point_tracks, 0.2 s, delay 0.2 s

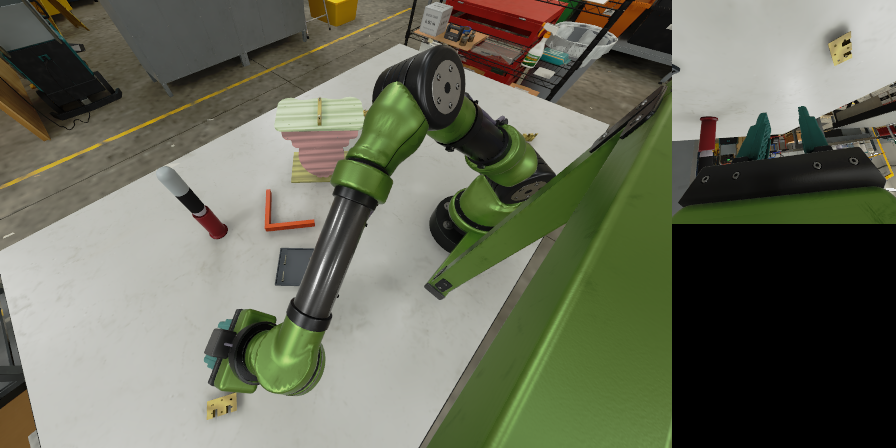R -195 203 382, -68 28 68, -17 83 -52, 40. Camera 1291, 0 -51 -86
0: (251.0, 348.4, 0.301)
1: (228.4, 322.8, 0.398)
2: (212.8, 362.2, 0.367)

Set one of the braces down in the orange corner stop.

0: (244.1, 390.2, 0.308)
1: (211.9, 375.1, 0.388)
2: (209.1, 419.9, 0.357)
